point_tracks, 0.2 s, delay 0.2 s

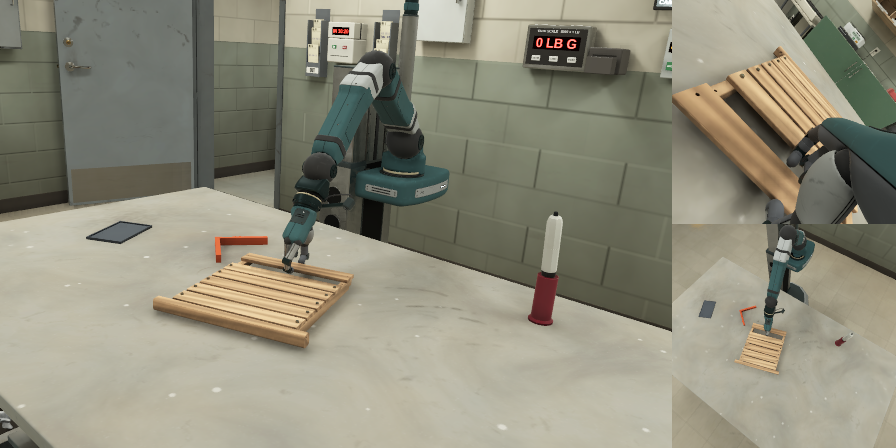R -90 102 1303, -12 94 32, -37 26 -89, 26, tips 16 18 107, 16 75 107, 6 44 65. Base. Camera 501, 6 -95 -29
0: (299.9, 218.0, 1.264)
1: (298.8, 265.9, 1.323)
2: (289.8, 272.7, 1.282)
3: (0.016, 0.018, 0.107)
4: (0.016, 0.075, 0.107)
5: (0.006, 0.044, 0.065)
base: (0.000, 0.000, 0.000)

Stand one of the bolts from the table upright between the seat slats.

0: (299.9, 217.2, 1.264)
1: (298.9, 265.1, 1.323)
2: (289.7, 272.0, 1.281)
3: (0.016, 0.017, 0.106)
4: (0.016, 0.076, 0.107)
5: (0.006, 0.044, 0.073)
